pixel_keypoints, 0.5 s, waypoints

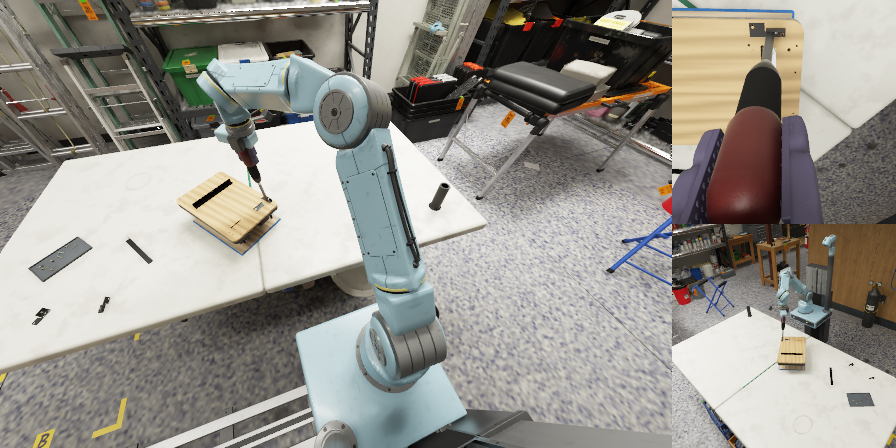R -237 -186 643, 3 57 82, 94 26 -22, 34. Base. Camera 673, 0 -62 -78

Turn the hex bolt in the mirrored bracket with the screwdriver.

R401344500410400498424405502 B500500500
